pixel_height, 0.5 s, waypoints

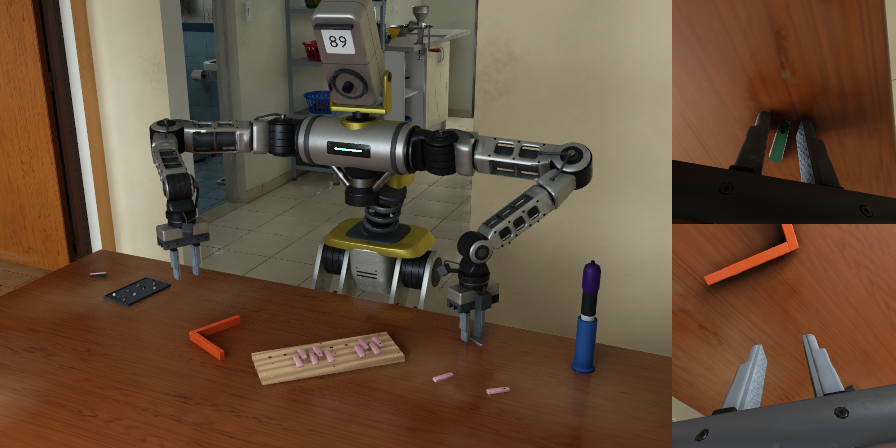R -366 697 1683, 0 100 0, -84 0 -54, 36. L 290 817 1573, 0 100 0, 86 0 51, 27. Base. Camera 829, -1 33 94, 100 2 0

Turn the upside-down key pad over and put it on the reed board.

L471333012500500500491 B500500500
